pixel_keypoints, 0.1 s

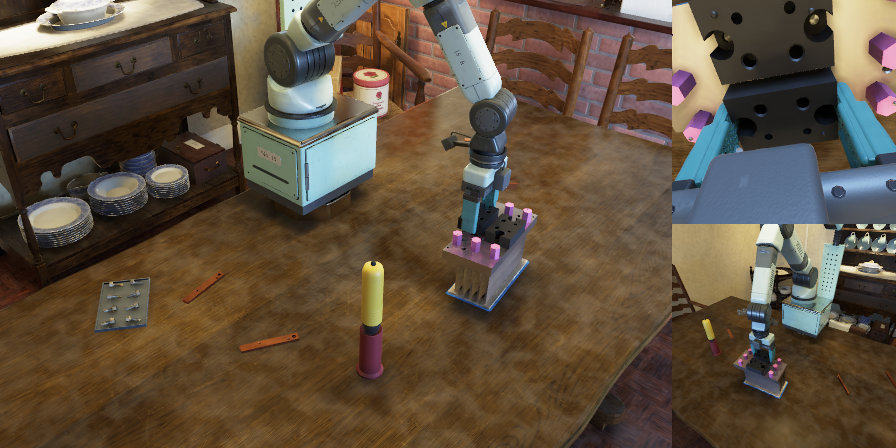R 283 -16 1340, 0 83 55, -58 45 -68, 77. Camera 877, 0 -84 -55

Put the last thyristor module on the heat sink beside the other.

R649409500651474497632503502
